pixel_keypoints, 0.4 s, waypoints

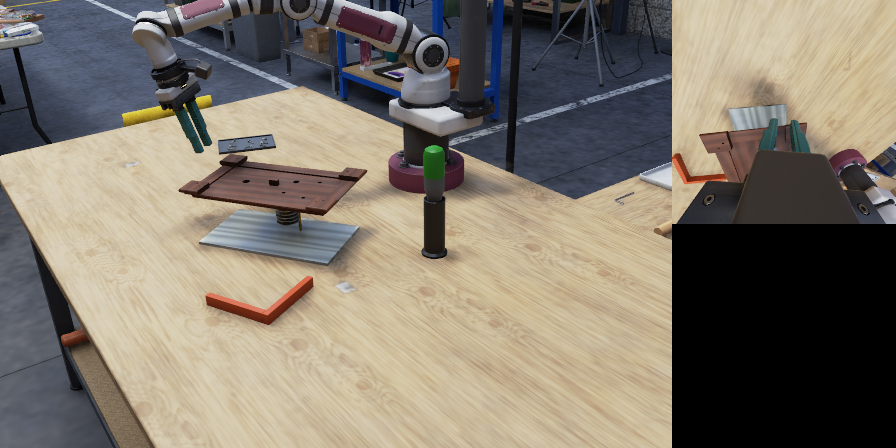R -272 -163 1479, 30 81 51, 46 -59 66, 18. Camera 667, -6 -89 -45

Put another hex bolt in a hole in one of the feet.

R343286579358369572361361572
